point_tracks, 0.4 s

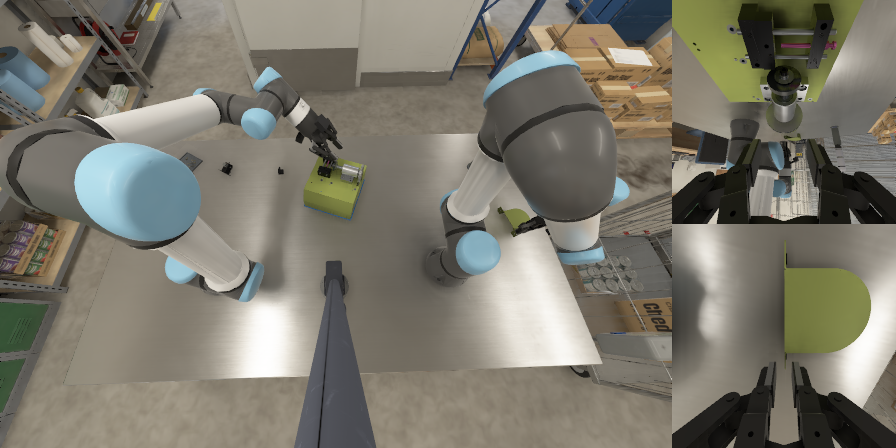R 700 20 832, 0 39 92, 97 -23 10, 16. L -5 -257 773, 67 48 56, 32 -87 37, 47. Camera 840, 0 -39 -92
0: (552.4, 214.7, 0.722)
1: (519.1, 229.4, 0.831)
2: (527.7, 227.1, 0.834)
10: (308.0, 123.1, 0.705)
11: (336.8, 141.5, 0.785)
12: (330.5, 156.0, 0.761)

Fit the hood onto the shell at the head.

0: (548.0, 217.0, 0.738)
1: (516.0, 231.1, 0.847)
2: (524.3, 228.9, 0.851)
